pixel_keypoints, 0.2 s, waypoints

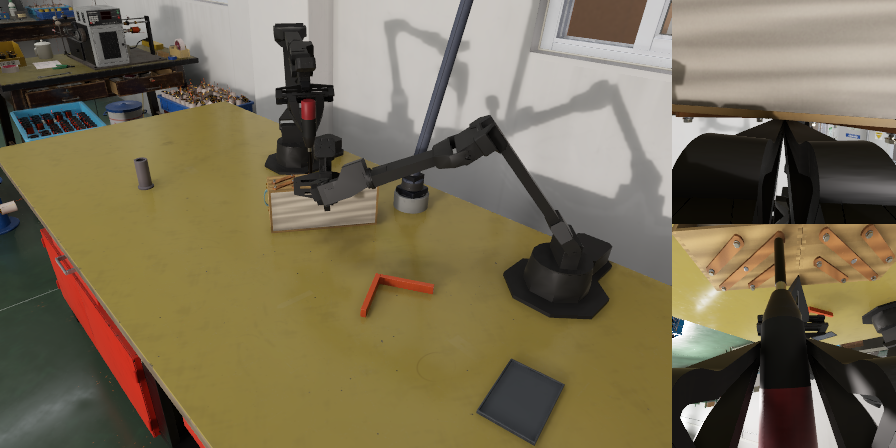R -68 -247 1221, 14 95 -29, 98 -9 16, 36. L -32 -109 1239, -7 -21 98, -100 3 -6, 0. Camera 664, 1 -86 -50

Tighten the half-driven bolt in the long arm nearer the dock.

R467294499463355501481354499
